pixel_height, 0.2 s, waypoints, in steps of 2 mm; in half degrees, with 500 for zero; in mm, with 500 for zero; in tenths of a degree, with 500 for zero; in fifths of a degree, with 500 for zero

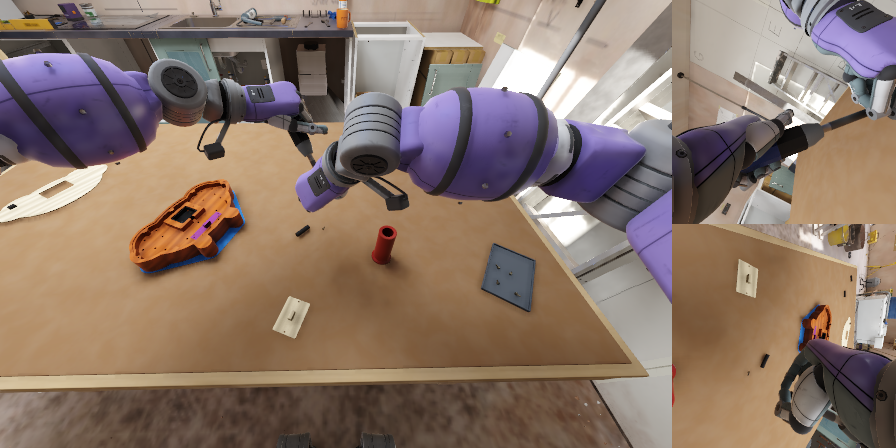R -12 324 347, 17 69 70, -88 43 -20, 0, tips 18 39 106, 19 52 108, 7 44 70, -10 41 63. L -70 244 467, 32 77 56, -88 45 -13, 0, tips 65 -96 78, 21 -36 81, 4 -33 73, -11 -27 53. Base. Head 0 50. Camera 1250, 0 77 64, 100 0 0

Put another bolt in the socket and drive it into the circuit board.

R329195463t500501500i500498498m500500500r500500500 L301128504500500500501t499500502i501500493m501498494r500496497
